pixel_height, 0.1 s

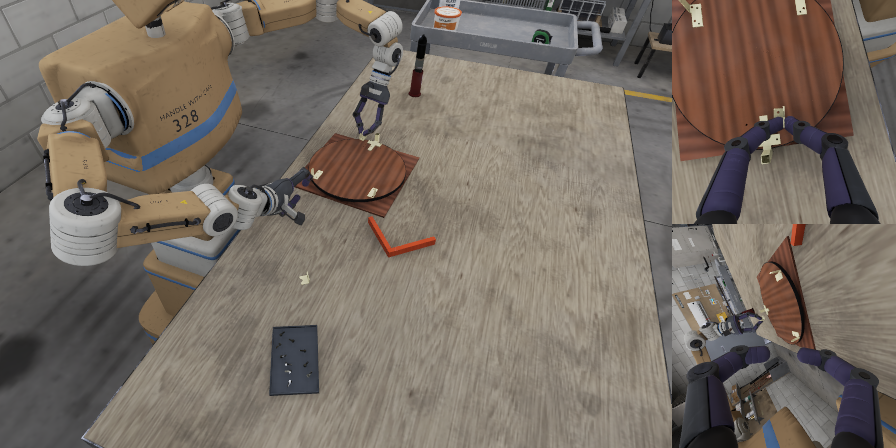R -74 682 783, 45 47 76, -49 84 -23, 28, tips 0 -23 130, 0 22 131. L 93 751 1144, -27 89 -36, -84 -4 54, 0, tips 0 7 145, 0 -6 146. Base. Camera 824, 1 71 70, 100 -1 0

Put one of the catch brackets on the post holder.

R302189141500500500500t500500500i500499500 L363132058505488505500t500490495i500514493
